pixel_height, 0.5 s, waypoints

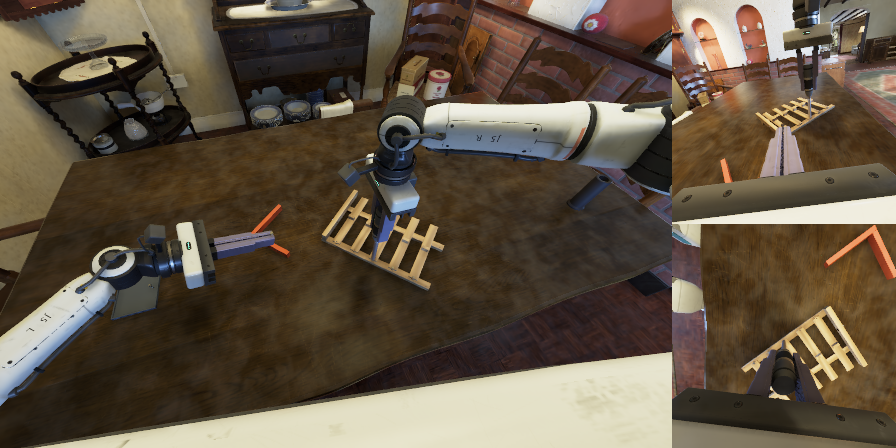R 97 460 334, 1 100 0, -27 0 96, 29. L -152 467 316, 84 31 44, 46 0 -89, 2. Base. Head -7 53. Camera 606, 0 79 61, 100 0 0

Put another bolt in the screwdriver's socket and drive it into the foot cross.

R378230139500500501471 L267238138500500500498 B500500500
